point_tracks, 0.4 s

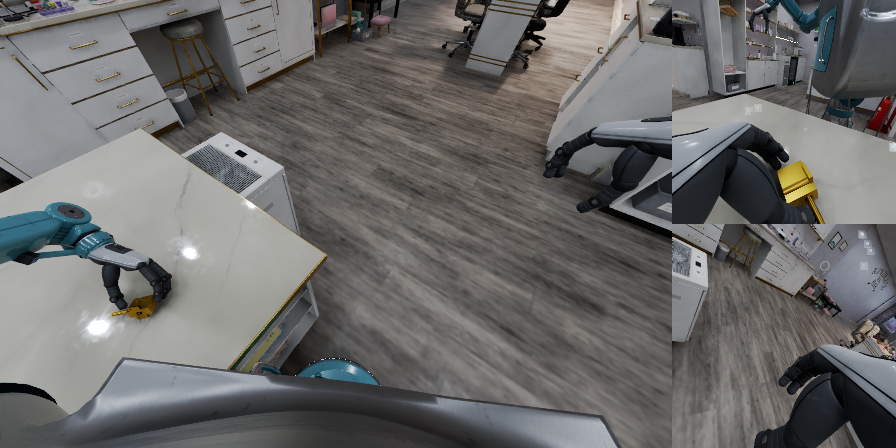R 375 -60 358, 0 57 82, -8 -82 57, 59, tips 15 10 124, 21 84 125, 4 84 125. L -438 169 503, 17 97 16, -97 20 -14, 60, tips 15 -9 124, 21 -85 125, 5 -84 125. Base. Camera 535, 0 -57 -82
0: (658.0, 112.3, 0.260)
1: (587.2, 204.8, 0.335)
2: (553.6, 168.9, 0.381)
3: (0.015, 0.010, 0.124)
4: (0.021, 0.084, 0.125)
5: (0.004, 0.084, 0.125)
10: (122.5, 247.3, 0.484)
11: (120.2, 302.7, 0.498)
12: (159.3, 293.9, 0.509)
13: (0.015, -0.009, 0.124)
14: (0.021, -0.085, 0.125)
15: (0.005, -0.084, 0.125)
base: (0.000, 0.000, 0.000)

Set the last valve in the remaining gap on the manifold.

0: (657.9, 112.2, 0.260)
1: (587.2, 204.9, 0.335)
2: (553.5, 168.9, 0.381)
10: (122.8, 247.5, 0.484)
11: (123.4, 302.2, 0.499)
12: (156.9, 294.7, 0.508)
13: (0.015, -0.015, 0.124)
14: (0.021, -0.079, 0.125)
15: (0.005, -0.079, 0.125)
